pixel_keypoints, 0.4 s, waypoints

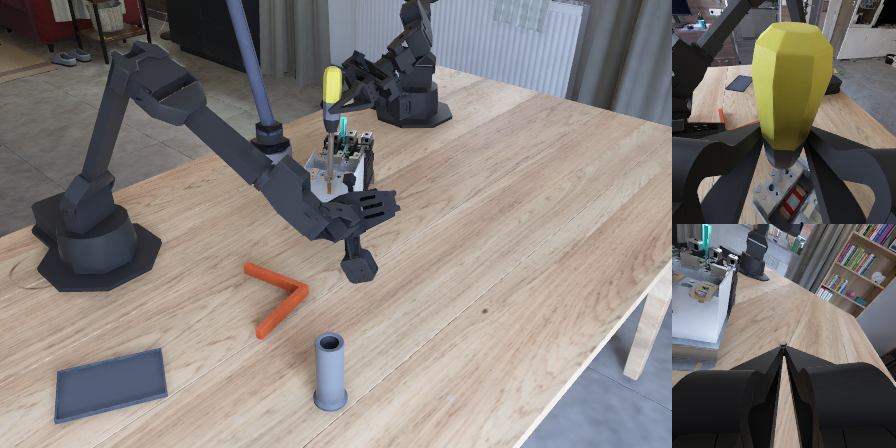R 78 -36 1074, 52 -16 84, 82 -20 -54, 2. L -9 -211 1103, -78 62 -11, -47 -47 75, 30. Camera 664, -1 -84 -54

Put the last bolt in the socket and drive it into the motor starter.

R535452527565430518573432522 L545266500489319496500330504
